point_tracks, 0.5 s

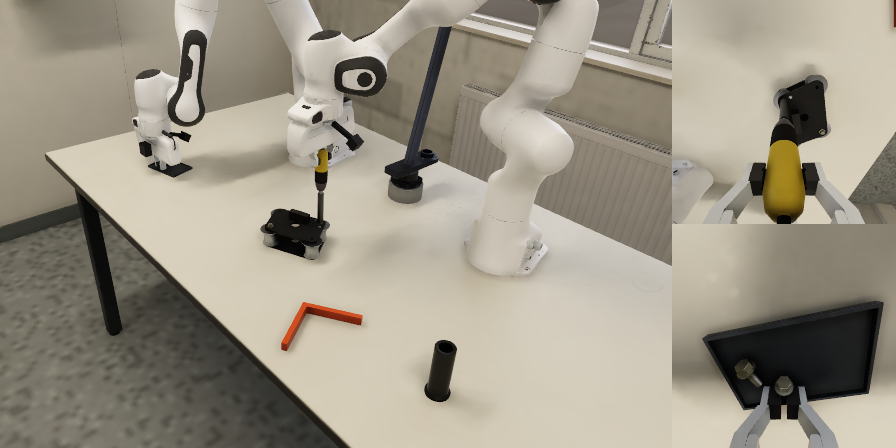R -536 -183 1761, -4 85 53, 70 41 -59, 5. L -33 -156 1351, -3 85 53, -62 40 -67, 31. Camera 818, 4 -85 -53
0: (154.7, 126.6, 1.698)
1: (157.6, 161.9, 1.769)
2: (161.8, 164.7, 1.754)
10: (322.2, 107.7, 1.287)
11: (314.1, 160.0, 1.334)
12: (328.0, 153.1, 1.368)

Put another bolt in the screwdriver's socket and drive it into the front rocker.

0: (148.0, 114.4, 1.645)
1: (157.5, 151.9, 1.714)
2: (160.3, 153.7, 1.700)
10: (314.6, 77.0, 1.249)
11: (310.6, 130.0, 1.306)
12: (316.3, 127.5, 1.320)
